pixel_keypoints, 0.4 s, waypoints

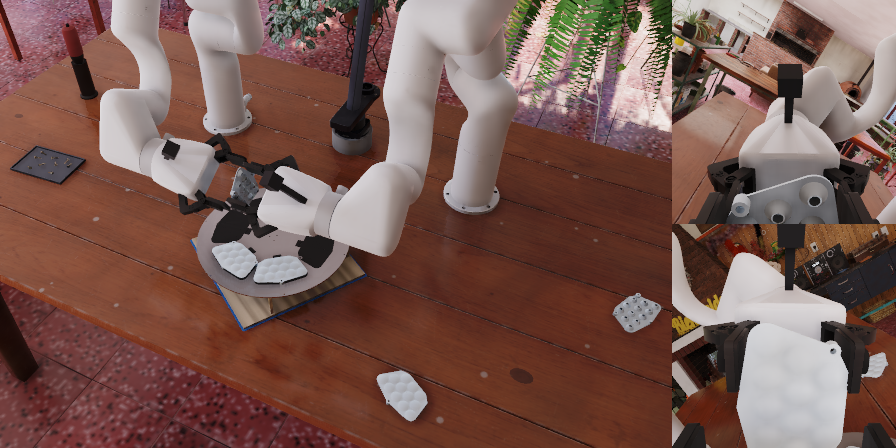R -192 -74 1198, 89 30 -33, -38 90 -21, 80. L -154 -64 1148, -90 -31 32, 38 -90 21, 61. Camera 1015, 0 -71 -70

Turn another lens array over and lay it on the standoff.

R349419495415410495392483495 L472474500420416499403471501
